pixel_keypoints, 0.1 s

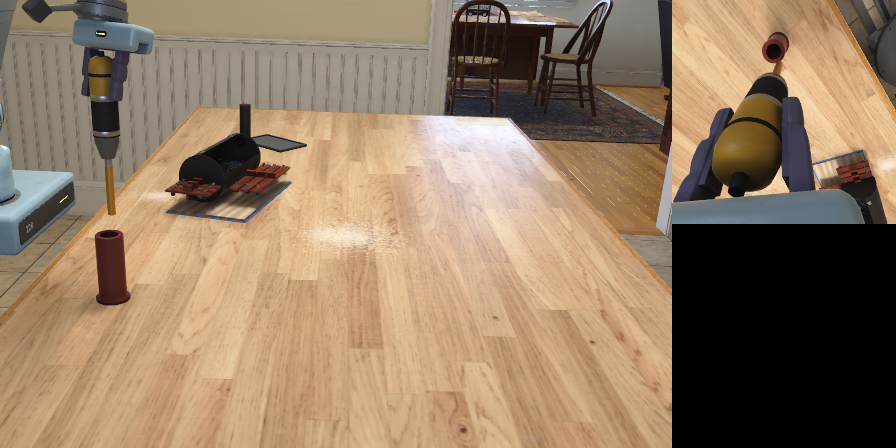R -326 -182 1033, -15 98 11, -89 -19 42, 36. Base. Camera 488, 3 -94 -34

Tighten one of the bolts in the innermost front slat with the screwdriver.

R274143532272271539261269522
